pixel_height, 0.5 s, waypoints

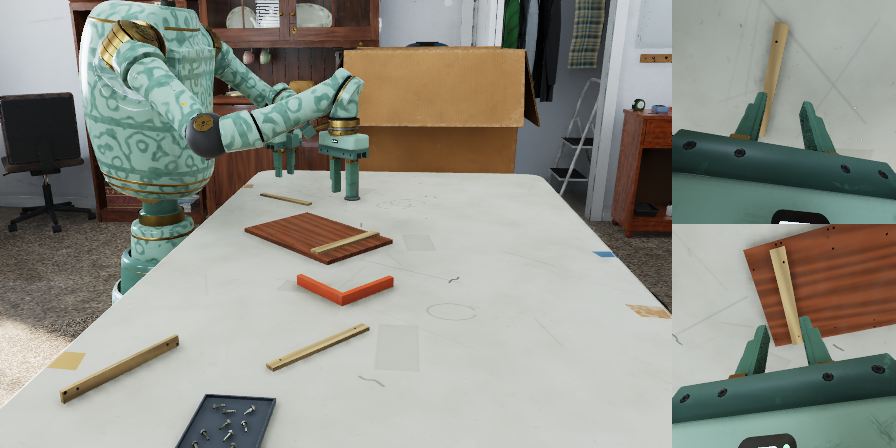R 14 317 1258, 0 100 0, -67 0 74, 37. L -154 379 1716, -1 100 0, 62 1 79, 40. Base. Camera 458, 0 30 95, 100 1 0

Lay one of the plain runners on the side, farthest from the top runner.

R343183152501500500500 L283180053500501500500 B500500500
